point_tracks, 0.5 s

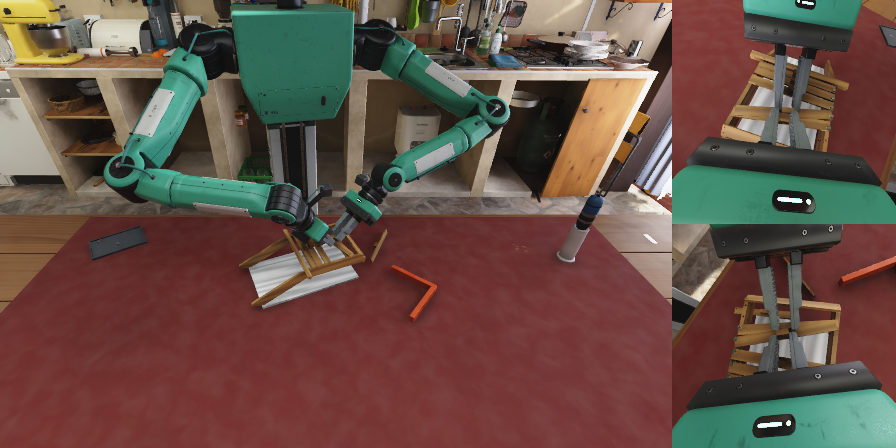R -24 41 956, 44 41 80, 66 45 -60, 16. L 4 28 967, -66 75 -1, -58 -49 65, 16. Base. Camera 700, 1 -80 -60
0: (303.3, 219.5, 0.860)
1: (321.7, 235.2, 0.967)
2: (330.4, 241.6, 0.945)
10: (365.3, 200.0, 0.968)
11: (332.6, 229.9, 0.979)
12: (340.4, 236.7, 0.955)
base: (0.000, 0.000, 0.000)

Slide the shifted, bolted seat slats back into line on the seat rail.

0: (301.6, 220.0, 0.856)
1: (322.2, 237.4, 0.957)
2: (327.1, 241.0, 0.945)
10: (365.3, 201.1, 0.971)
11: (334.6, 232.5, 0.977)
12: (338.9, 236.3, 0.964)
